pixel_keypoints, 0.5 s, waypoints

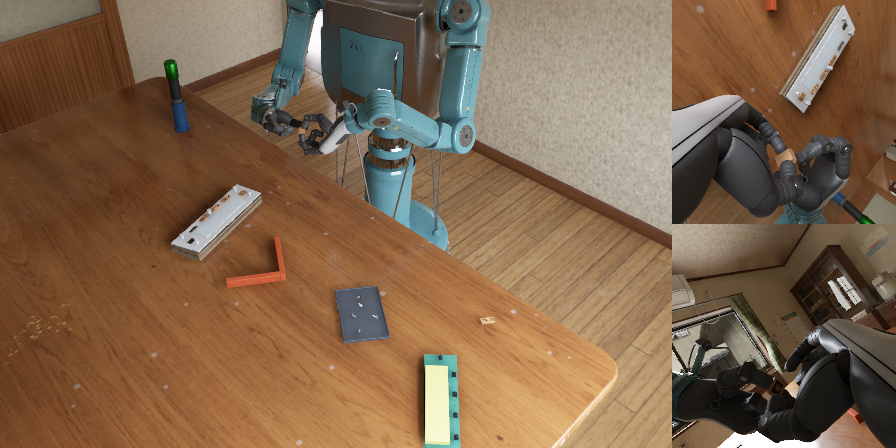R -88 -230 1592, 83 37 -43, -53 24 -82, 19, tips 17 23 106, 17 71 108, 6 44 74. L -89 -231 1595, -84 -35 41, 18 -90 -39, 4, tips 17 -34 106, 18 -60 107, 6 -44 63. Base. Camera 1044, -1 -77 -64

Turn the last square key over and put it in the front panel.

R430340499472359494464362498t500500500i500500500m500500499 L504380500464353501462363499t501496498i500504498m500500500
